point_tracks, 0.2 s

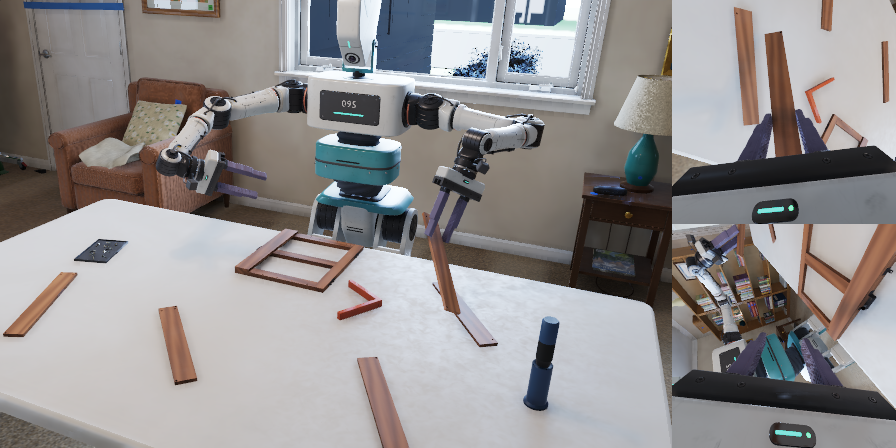R -229 -113 1764, 90 22 38, -43 67 61, 66. L 264 28 1565, -38 92 6, -84 -32 -43, 44. Base. Camera 767, 3 -93 -37
0: (216.6, 174.0, 1.718)
1: (261.8, 173.8, 1.738)
2: (251.6, 194.7, 1.790)
10: (455.0, 190.7, 1.558)
11: (427.3, 229.8, 1.552)
12: (446.3, 237.4, 1.579)
base: (0.000, 0.000, 0.000)

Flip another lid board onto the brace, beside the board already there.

0: (220.0, 182.1, 1.719)
1: (264.3, 179.0, 1.710)
2: (259.7, 197.5, 1.778)
10: (440.7, 182.5, 1.565)
11: (412.4, 220.5, 1.564)
12: (426.5, 227.0, 1.591)
